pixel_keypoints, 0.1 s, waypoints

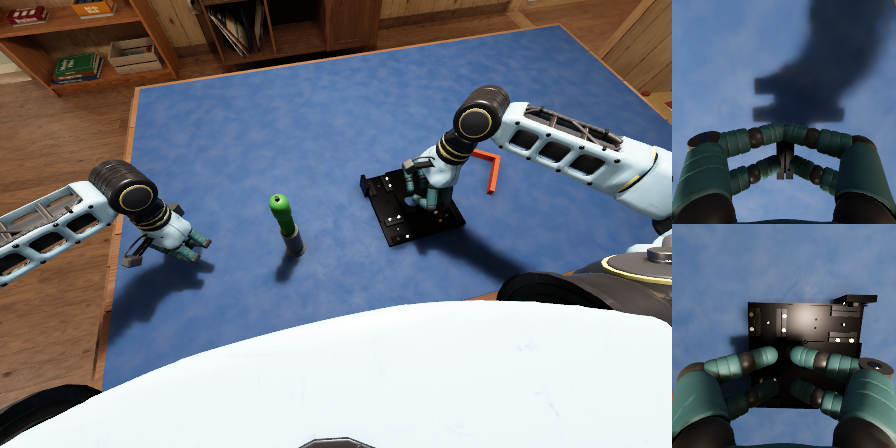R 184 -63 592, -19 49 85, -32 -85 42, 10, tips 19 -13 109, 19 13 109, -19 13 109, -19 -13 109. L -337 63 587, -4 55 84, -95 -28 14, 0, tips 19 5 108, 19 -6 108, -19 -11 108, -19 13 108. Base. Camera 1369, 0 -44 -90

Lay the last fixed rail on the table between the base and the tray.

R608402501581463503577452498i500500500m500501501r500500501 L315458480340505485350510483t500494495i500510492m500511492r500489492 B500501500
